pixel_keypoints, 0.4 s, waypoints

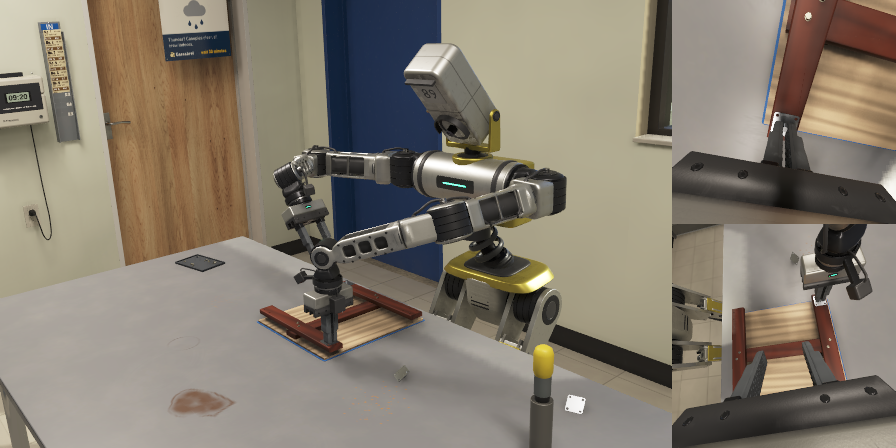R -39 60 1784, 42 89 -18, -75 22 -63, 50. L -13 266 1639, 4 95 30, 79 -21 57, 6. Base. Camera 1529, -5 -96 -29

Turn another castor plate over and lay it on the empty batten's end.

R465472500494528500473538500 L491598500502664504485673496 B500500500
